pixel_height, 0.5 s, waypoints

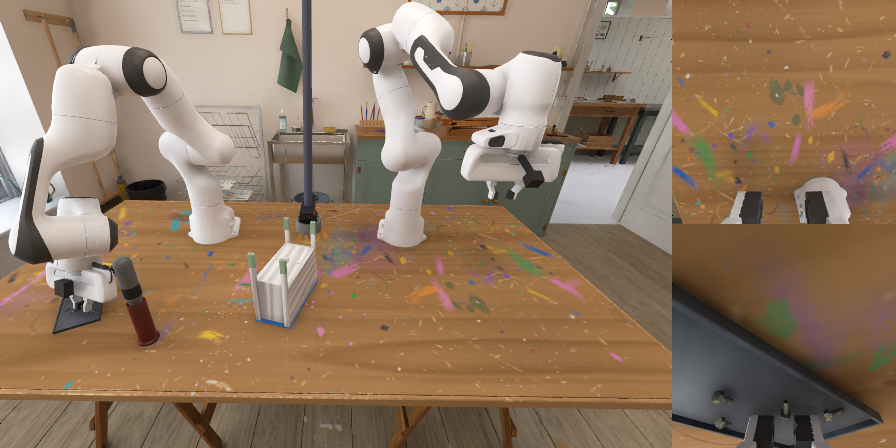R -654 571 632, -10 95 -29, 95 0 -31, 12. L 387 261 675, 0 100 -1, -100 0 1, 27. Camera 591, 1 45 89, 100 -1 0

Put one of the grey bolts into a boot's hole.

R082305018500500500488 L502193330
